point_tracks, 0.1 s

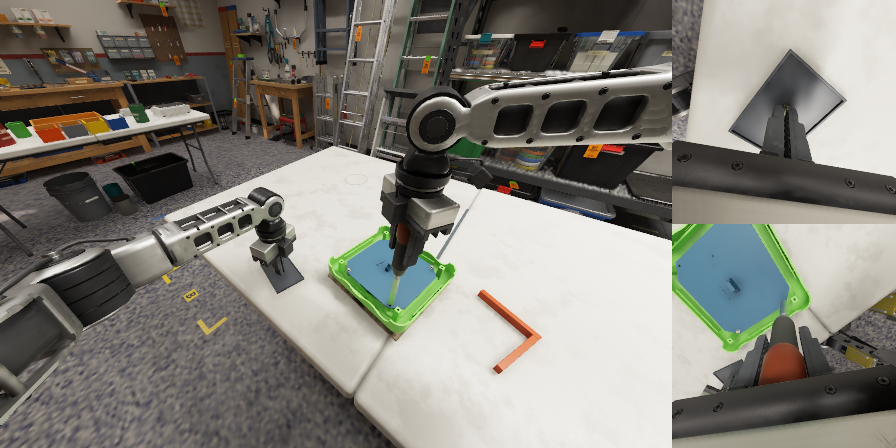R 114 45 384, 1 79 62, 35 58 -74, 35. L -150 122 607, 0 79 62, 47 -54 69, 3. Base. Head -6 38. Camera 485, 0 -79 -62
0: (417.2, 187.2, 0.310)
1: (393.1, 239.3, 0.404)
2: (411.4, 260.4, 0.363)
10: (271.9, 234.5, 0.533)
11: (282.3, 265.1, 0.615)
12: (276.8, 270.9, 0.599)
base: (0.000, 0.000, 0.000)
head: (-0.104, 0.664)

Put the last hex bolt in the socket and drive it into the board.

0: (417.1, 186.9, 0.309)
1: (398.4, 245.2, 0.391)
2: (405.3, 253.1, 0.376)
10: (271.6, 233.9, 0.530)
11: (282.4, 264.4, 0.613)
12: (276.3, 270.9, 0.596)
head: (-0.105, 0.664)
